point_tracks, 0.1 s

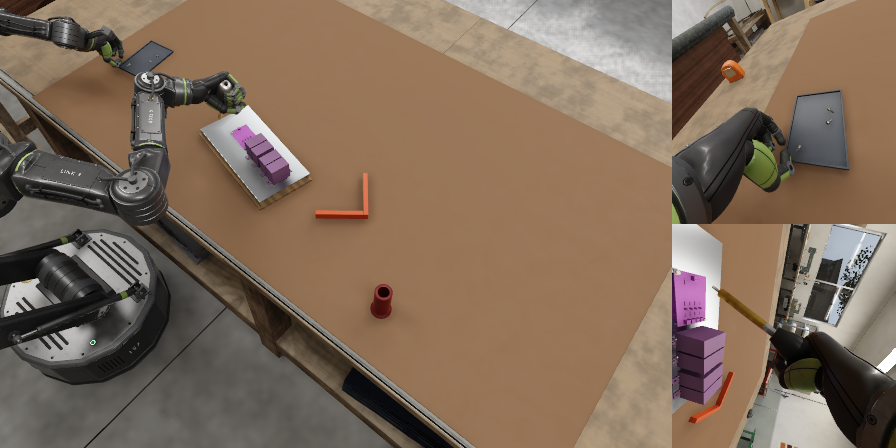R -213 -272 1255, 83 52 19, 41 -80 43, 0, tips 36 66 101, 20 36 70, 5 35 70, -9 31 66, -22 30 62. L -663 -502 1620, 22 50 84, -3 86 -51, 1, tips 18 -35 107, 18 -58 108, 6 -43 74, -10 -41 66, -22 -39 59. Base. Camera 1863, 0 -54 -84
0: (202.0, 80.2, 1.232)
1: (244.0, 112.2, 1.251)
2: (248.1, 106.2, 1.259)
3: (0.036, 0.066, 0.101)
4: (0.020, 0.036, 0.070)
5: (0.005, 0.035, 0.070)
6: (-0.009, 0.031, 0.066)
7: (-0.022, 0.030, 0.062)
10: (96.8, 28.9, 1.520)
11: (119.3, 62.8, 1.615)
12: (120.9, 58.1, 1.625)
13: (0.018, -0.035, 0.107)
14: (0.018, -0.058, 0.108)
15: (0.006, -0.043, 0.074)
16: (-0.010, -0.041, 0.066)
17: (-0.022, -0.039, 0.059)
base: (0.000, 0.000, 0.000)

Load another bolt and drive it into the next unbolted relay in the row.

0: (210.6, 92.4, 1.218)
1: (253.0, 122.5, 1.218)
2: (257.4, 116.7, 1.228)
3: (0.034, 0.070, 0.098)
4: (0.021, 0.043, 0.056)
5: (0.005, 0.043, 0.059)
6: (-0.010, 0.041, 0.053)
7: (-0.021, 0.040, 0.050)
10: (96.9, 29.0, 1.519)
11: (119.3, 62.9, 1.615)
12: (120.9, 58.2, 1.625)
14: (0.018, -0.059, 0.108)
17: (-0.021, -0.039, 0.059)
